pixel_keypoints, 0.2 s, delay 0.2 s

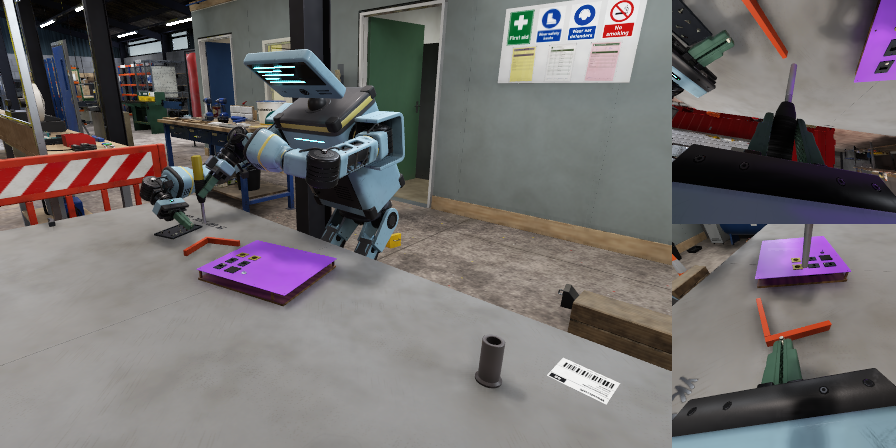R -511 5 1412, 74 63 -24, -42 15 -89, 2. L -422 -99 1273, -59 80 -12, 53 27 -80, 30. Base. Camera 523, 0 -95 -32

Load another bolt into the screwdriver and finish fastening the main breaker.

R339482485361503460359504468 L388409514365454521364452502 B500500500
